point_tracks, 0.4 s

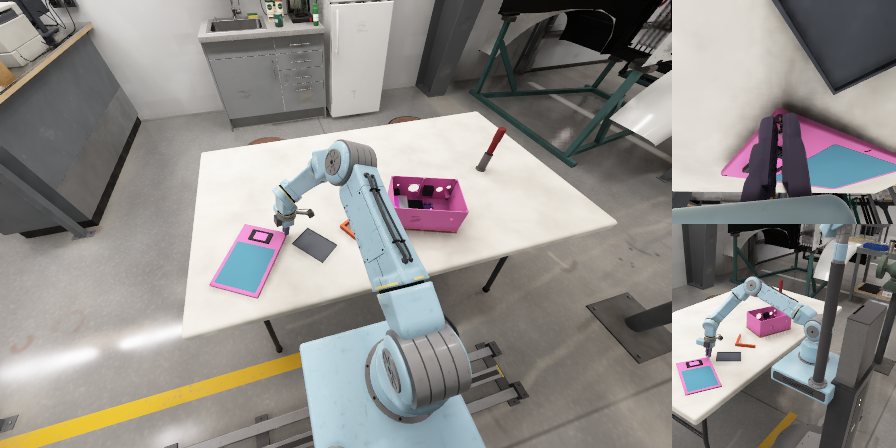R -194 28 966, -17 66 73, 51 69 -51, 6. Base. Camera 1566, 0 -63 -78
0: (285.7, 208.5, 0.878)
1: (283.6, 228.0, 0.973)
2: (286.3, 232.7, 0.959)
base: (0.000, 0.000, 0.000)

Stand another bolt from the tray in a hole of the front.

0: (293.3, 207.2, 0.895)
1: (285.0, 228.4, 0.975)
2: (287.1, 232.0, 0.964)
